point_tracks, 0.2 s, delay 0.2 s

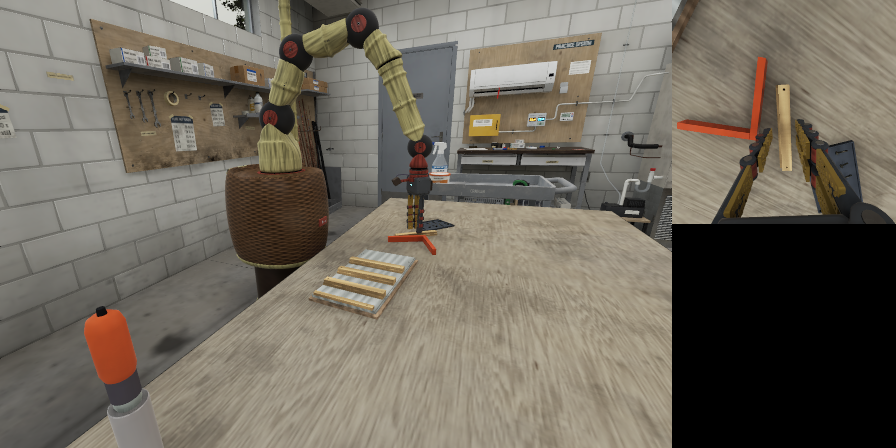R 292 5 1099, 4 95 30, -18 -28 94, 38. Base. Camera 1141, -3 -95 -29
0: (416.8, 191.8, 1.064)
1: (418.8, 226.6, 1.072)
2: (412.0, 222.1, 1.127)
base: (0.000, 0.000, 0.000)

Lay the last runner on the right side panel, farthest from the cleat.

0: (416.6, 197.1, 1.070)
1: (418.7, 231.7, 1.078)
2: (411.9, 226.9, 1.133)
